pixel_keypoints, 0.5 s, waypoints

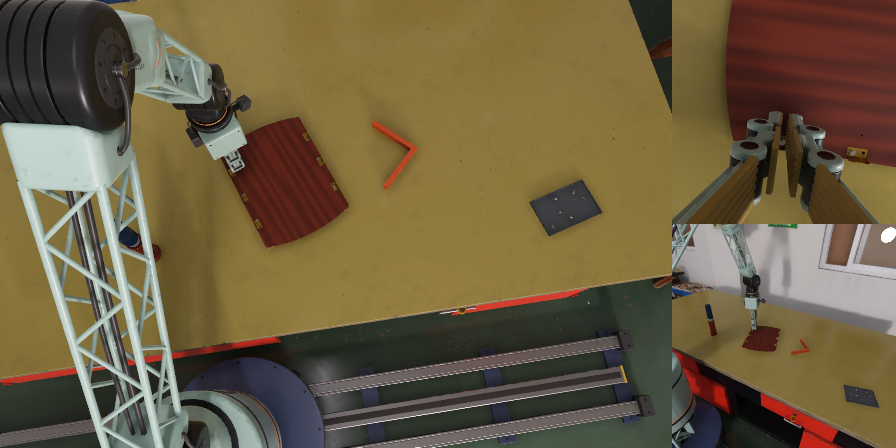R -247 -152 1294, 2 29 96, 50 83 -26, 6. Base. Camera 1235, -1 -30 -95

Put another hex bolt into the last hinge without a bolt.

R388375501396403500400412502 B500500500
